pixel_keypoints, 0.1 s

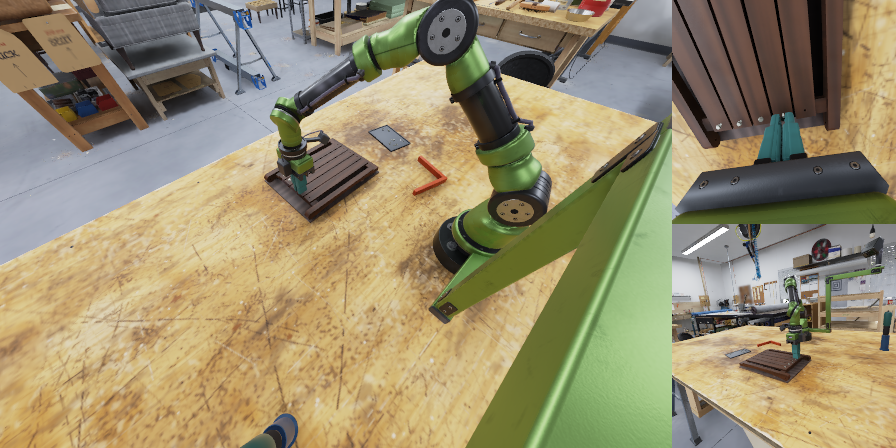R -105 -109 661, 0 57 82, 69 59 -41, 6. Camera 536, 0 -57 -82

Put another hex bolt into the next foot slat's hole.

R457394502462441499465446504
